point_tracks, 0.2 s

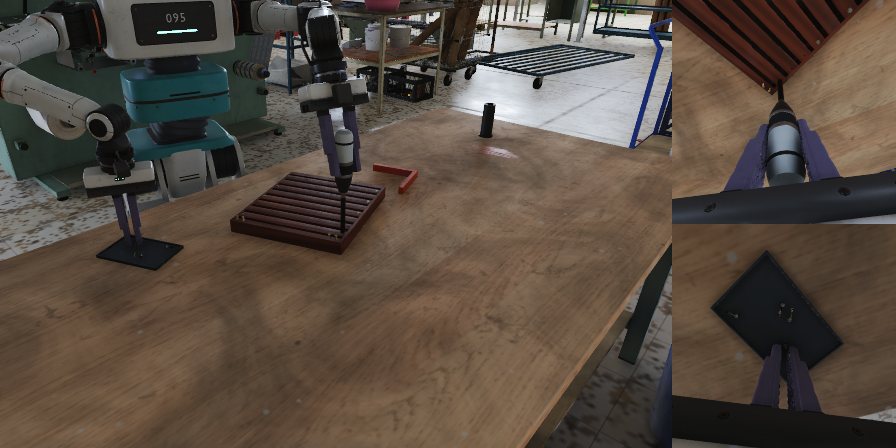R -436 32 1087, -1 87 49, -94 16 -31, 9. L 19 -112 1004, 16 97 18, 87 -23 44, 37. Base. Camera 559, 0 -88 -47
0: (121.8, 187.4, 1.028)
1: (139.8, 236.7, 1.091)
2: (125.5, 238.9, 1.083)
10: (334.5, 105.9, 0.983)
11: (356.5, 164.4, 1.017)
12: (331.9, 169.5, 0.992)
base: (0.000, 0.000, 0.000)

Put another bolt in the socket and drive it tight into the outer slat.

0: (121.9, 187.0, 1.032)
1: (140.0, 236.7, 1.093)
2: (125.5, 239.0, 1.084)
10: (334.5, 105.7, 0.982)
11: (348.9, 165.8, 1.009)
12: (340.0, 167.7, 1.000)
